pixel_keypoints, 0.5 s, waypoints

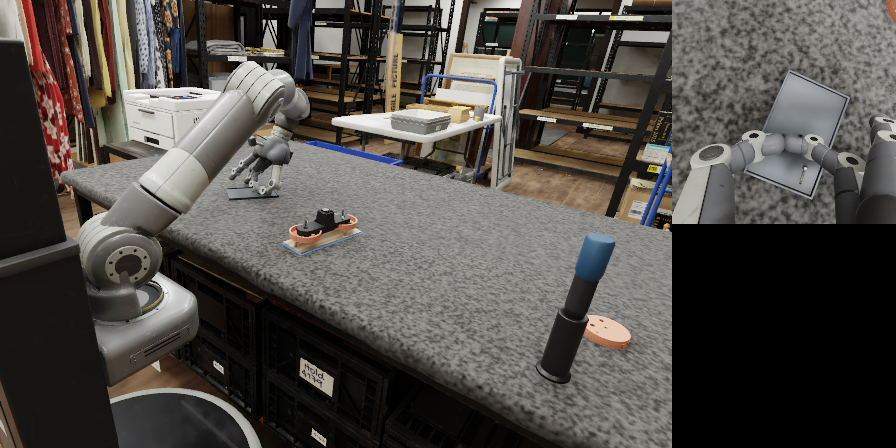R -237 -98 1238, -40 90 15, -65 -40 64, 0, tips 0 -11 158, 30 114 166, 0 8 160, -30 116 164. Base. Camera 427, 7 -92 -40

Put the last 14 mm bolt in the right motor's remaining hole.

R439390500427447500423443500t500509495i500488508m500485491r500489508
